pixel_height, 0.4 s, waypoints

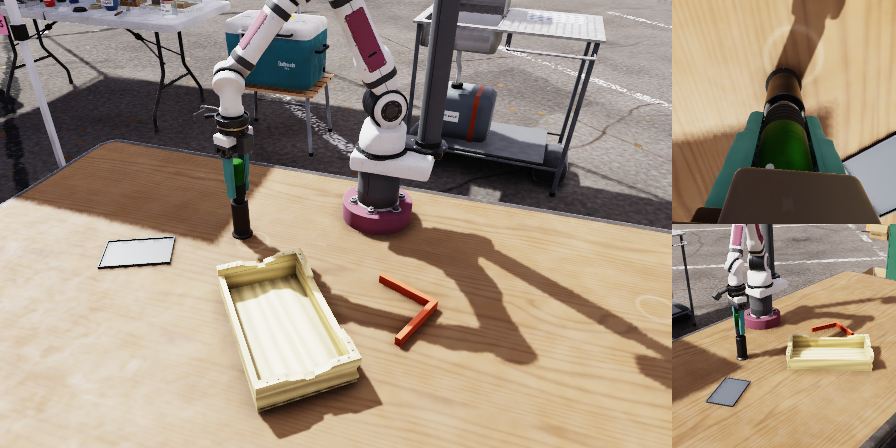R -205 566 970, -2 100 0, -53 -1 -85, 33. Camera 688, 1 56 83, 100 -2 0

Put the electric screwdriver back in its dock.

R237188121500500500521
